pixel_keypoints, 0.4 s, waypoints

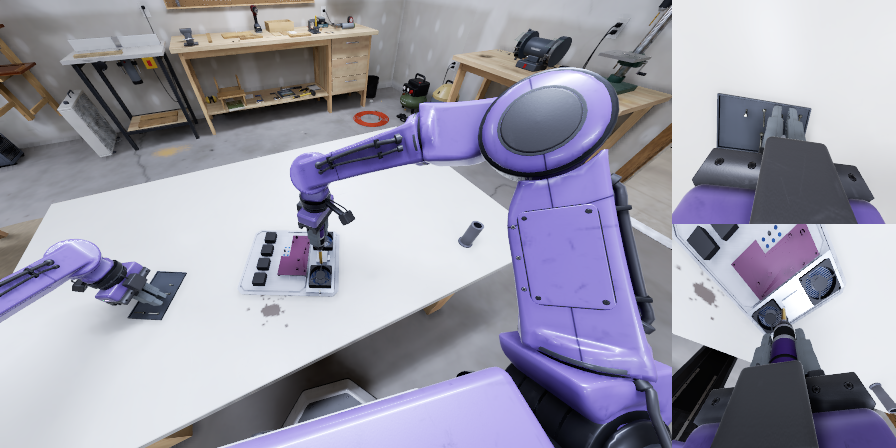R -46 34 608, 0 65 76, 44 -68 59, 32. L -502 210 629, 27 64 72, -6 75 -65, 9. Base. Camera 653, 0 -66 -75

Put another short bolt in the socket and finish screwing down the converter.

R480474515480524529485517498 L280580500318619495326600504
